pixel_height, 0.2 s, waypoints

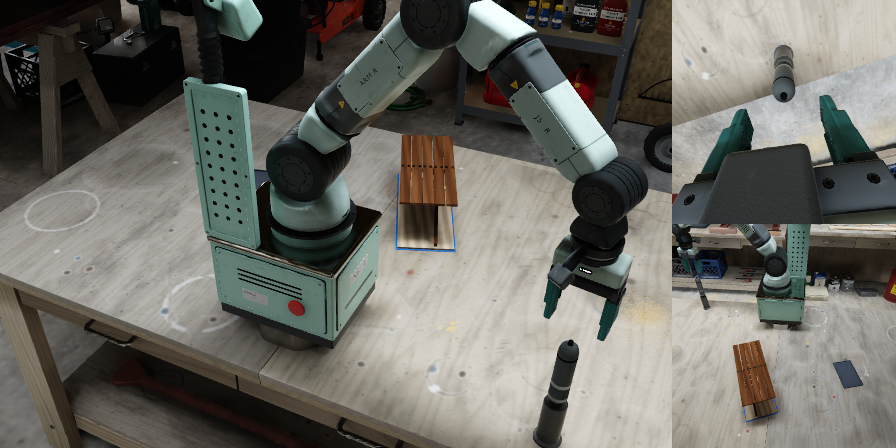R 347 728 774, 0 100 1, 82 0 -58, 70. Camera 1003, -1 58 81, 100 1 0

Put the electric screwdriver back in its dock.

R578312285500499500500
